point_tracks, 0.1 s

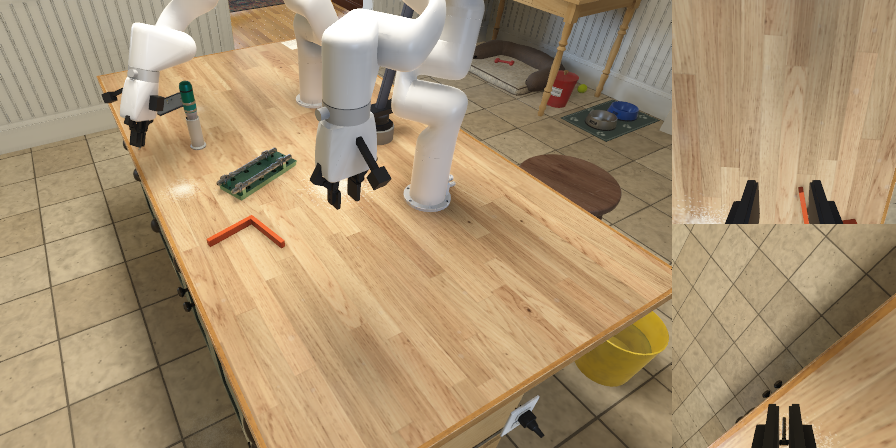R -527 -232 1241, -23 92 32, 22 -27 94, 6. L 15 -60 835, -1 75 66, -83 36 -43, 34. Camera 771, 0 -76 -66
0: (141.1, 90.2, 1.202)
1: (133.9, 136.3, 1.228)
2: (139.9, 135.4, 1.253)
10: (344.7, 130.4, 0.756)
11: (330.6, 194.8, 0.823)
12: (355.6, 184.8, 0.846)

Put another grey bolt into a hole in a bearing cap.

0: (148.5, 94.4, 1.181)
1: (144.6, 142.0, 1.207)
2: (151.2, 141.0, 1.231)
